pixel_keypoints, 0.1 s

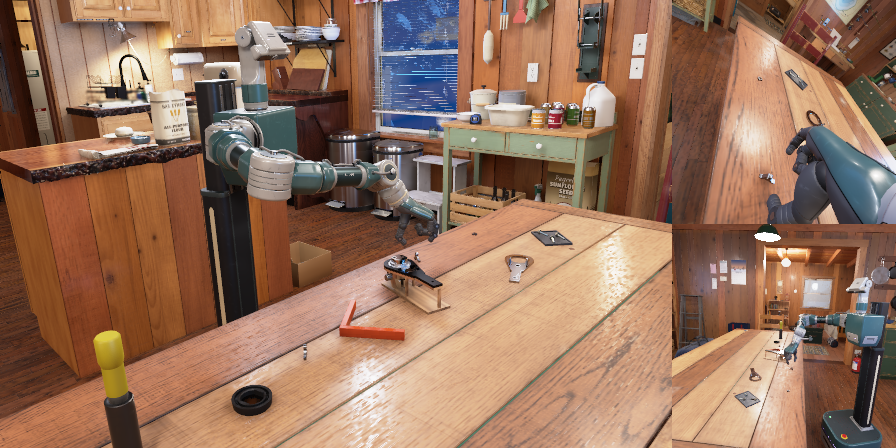R 220 49 1476, 4 95 31, 98 -10 18, 40, tips 16 9 116, 15 84 116, 6 44 74, -10 40 66, -21 39 59. Base. Camera 558, -4 -95 -30

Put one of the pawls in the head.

R580465501567531501591527501t500500500i500500500m500500501r500501500l501499500
